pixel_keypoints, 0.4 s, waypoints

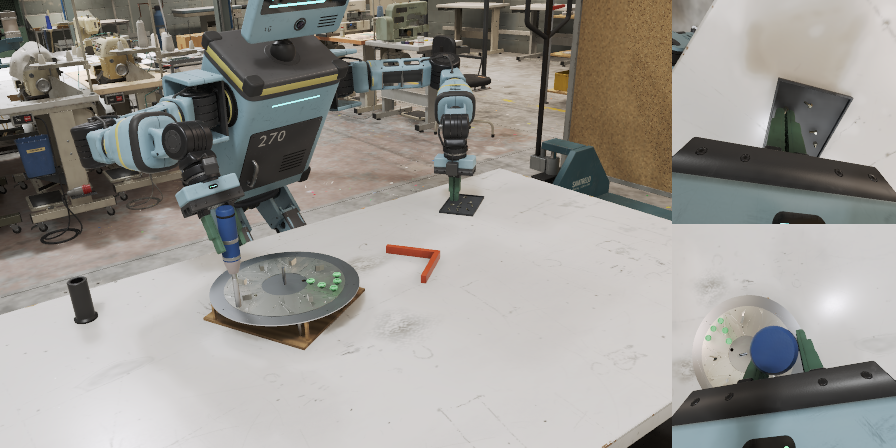R -197 35 1111, 38 92 -2, -74 30 -60, 34. L 346 -81 1747, 6 92 39, 92 10 -39, 2. Base. Camera 645, -6 -92 -39

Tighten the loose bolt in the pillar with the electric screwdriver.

R369443501399529493389534511 L617399500618458501614458499 B500500500
